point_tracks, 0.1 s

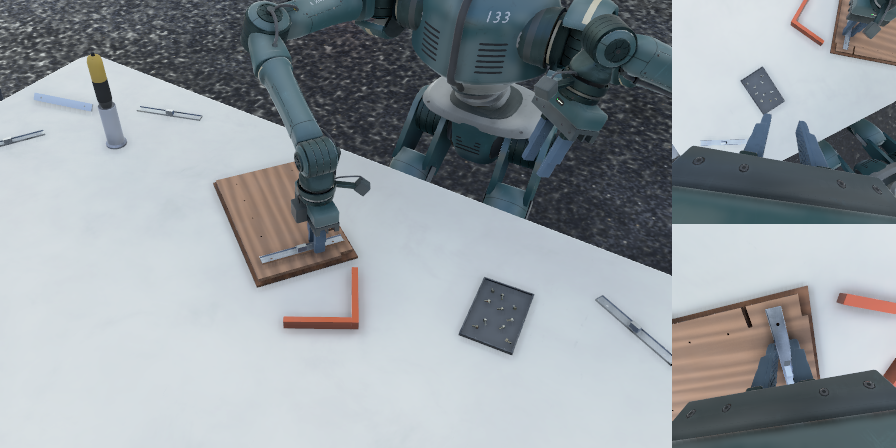R -37 34 1280, -2 71 70, 38 65 -66, 18. L 323 -101 1057, -30 76 57, -31 -65 69, 35. Base. Camera 1692, 1 -73 -68
0: (315.6, 194.5, 1.196)
1: (312.2, 234.2, 1.292)
2: (319.3, 247.4, 1.267)
10: (575.7, 94.6, 0.988)
11: (528.3, 150.1, 1.077)
12: (546.5, 170.4, 1.038)
base: (0.000, 0.000, 0.000)

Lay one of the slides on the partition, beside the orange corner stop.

0: (315.7, 196.2, 1.200)
1: (312.8, 236.6, 1.295)
2: (318.8, 247.9, 1.273)
